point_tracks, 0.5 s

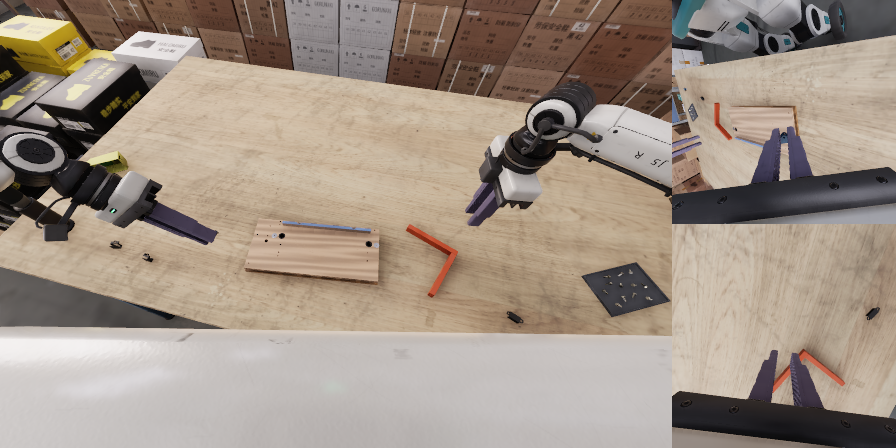R 305 -20 582, 0 52 86, -10 85 -51, 22. L -265 25 537, 62 44 65, -78 26 57, 12. Base. Camera 595, 0 -52 -86
0: (502.9, 178.0, 0.480)
1: (471.5, 206.3, 0.593)
2: (474.7, 222.1, 0.572)
10: (140.5, 206.8, 0.460)
11: (201.2, 237.2, 0.546)
12: (209.0, 233.5, 0.528)
base: (0.000, 0.000, 0.000)

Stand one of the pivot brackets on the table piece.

0: (503.1, 177.8, 0.480)
1: (471.6, 206.3, 0.593)
2: (474.7, 222.0, 0.571)
10: (172.5, 205.6, 0.482)
11: (232.7, 235.6, 0.544)
12: (239.3, 223.9, 0.537)
